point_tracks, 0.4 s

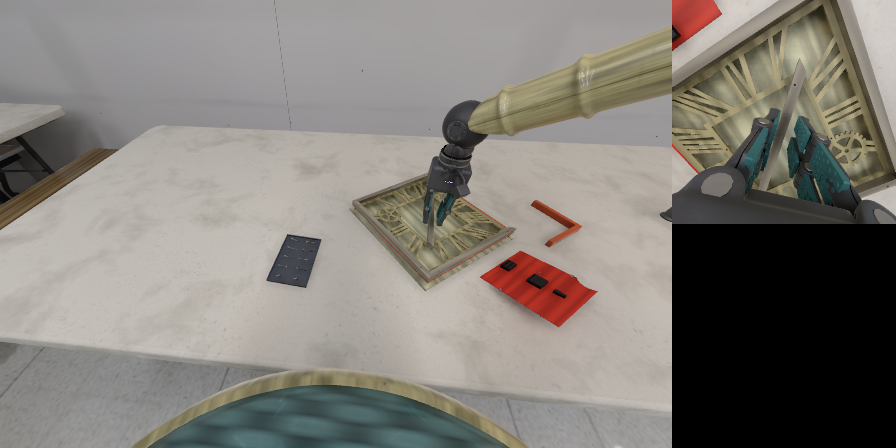R 253 -27 644, 0 71 70, -96 -19 19, 22. Base. Head 6 44. Camera 1263, 0 -71 -70
0: (447.5, 173.0, 0.560)
1: (441.3, 214.1, 0.640)
2: (424.4, 211.1, 0.649)
base: (0.000, 0.000, 0.000)
head: (0.109, 0.775)

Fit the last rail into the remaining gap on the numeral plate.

0: (445.2, 180.3, 0.574)
1: (439.4, 219.7, 0.654)
2: (423.0, 216.7, 0.662)
